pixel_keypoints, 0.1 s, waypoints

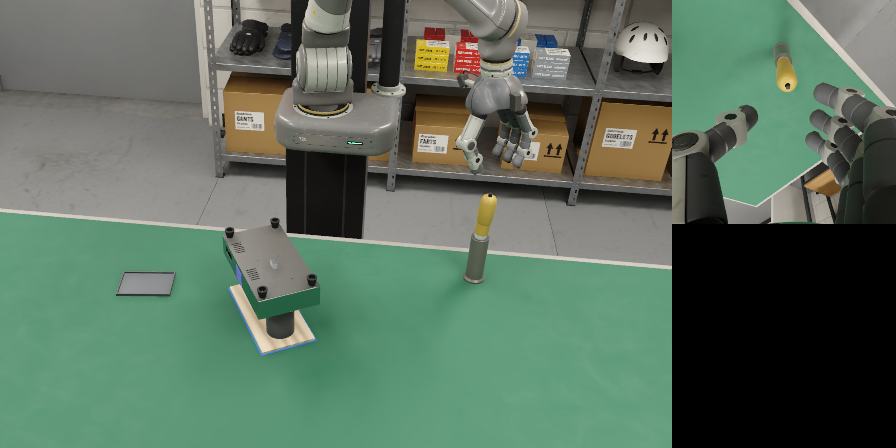R 312 -133 1488, 7 85 52, 86 -31 40, 56, tips 0 -41 176, 30 39 178, 0 39 178, -30 38 178. Base. Camera 1031, 3 -83 -56

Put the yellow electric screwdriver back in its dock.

done
